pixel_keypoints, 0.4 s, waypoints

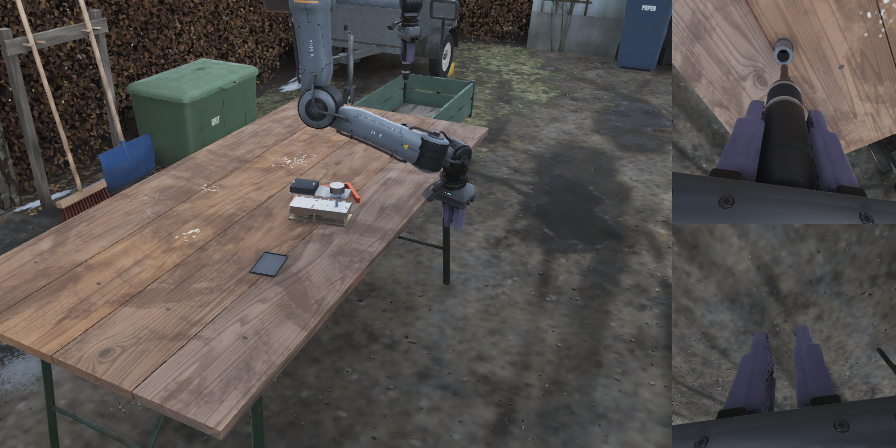R 311 -4 1651, 11 80 59, -74 -33 58, 20. L 278 -651 2444, -1 88 48, -39 -45 81, 33. Base. Camera 975, 0 -88 -48

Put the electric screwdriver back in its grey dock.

R616440500 L572204500568250494571251505 B500504492
